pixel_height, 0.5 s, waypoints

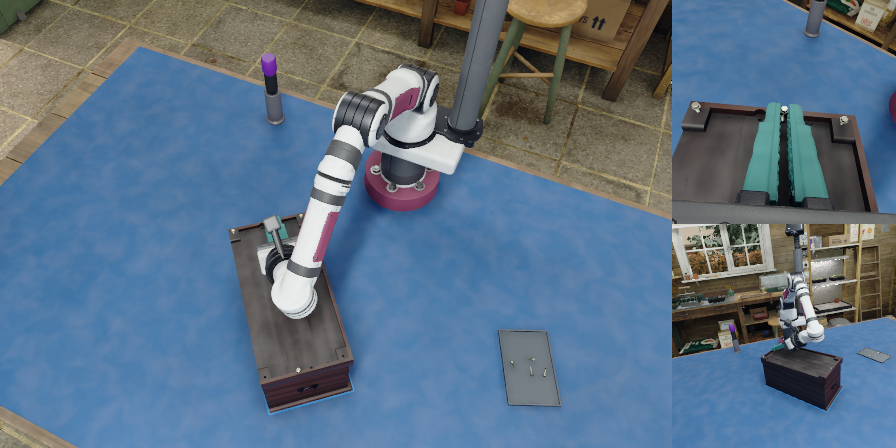R -119 905 622, -22 46 86, 96 -2 26, 6. Camera 1068, 0 82 57, 100 0 0

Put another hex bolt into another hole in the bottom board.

R273224161500500500494
